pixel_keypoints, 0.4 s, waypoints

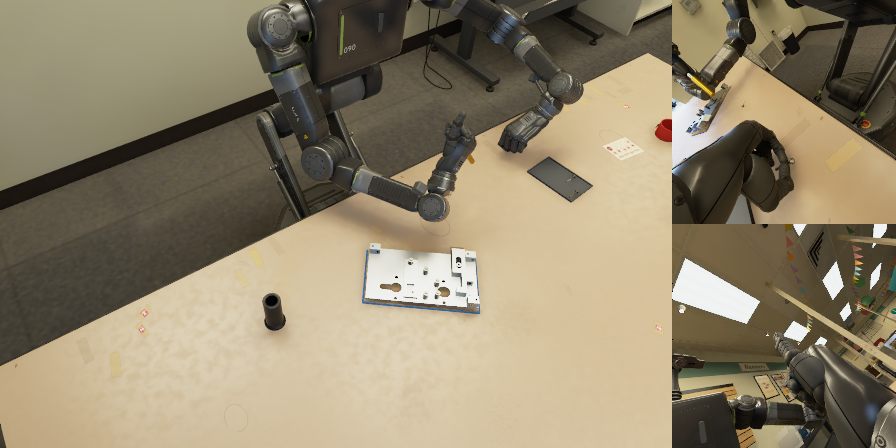R 262 -257 1256, -23 -94 27, 80 -34 -50, 0, tips 67 94 79, 22 36 73, 5 31 69, -11 27 64, -28 39 74. L 507 -214 1549, 0 64 77, 92 -29 24, 0, tips 17 -38 106, 20 -52 108, 6 -43 68, -10 -41 61, -21 -40 55. Base. Camera 1057, 0 -64 -77

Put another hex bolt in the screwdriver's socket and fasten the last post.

R625404499606338500614333500t498501501i499501496m500502494r500502495l500500497 L685333490678380491670384490t500498499i500503498m500500501r500500500l500500500 B500500500
